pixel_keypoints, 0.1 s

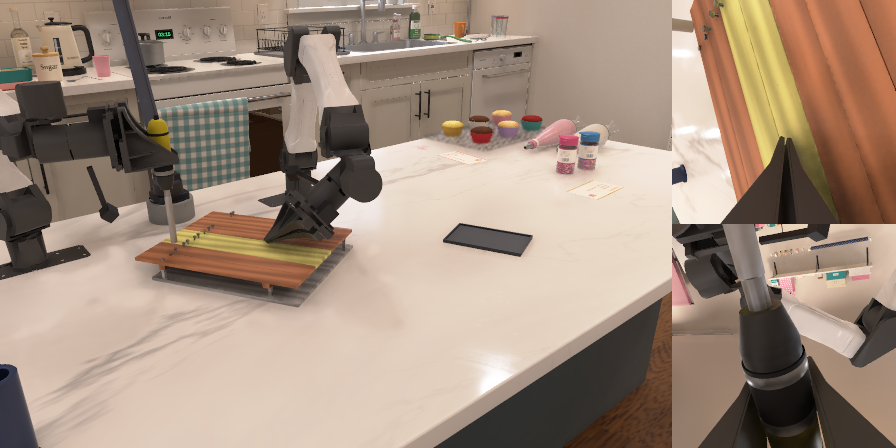R -273 -109 947, 95 -15 26, -30 -34 89, 32. L -117 23 1017, -71 71 -4, 59 63 50, 2. Camera 1209, -3 -93 -37

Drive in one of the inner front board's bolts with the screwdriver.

R259414500336405505335396496 L481447500
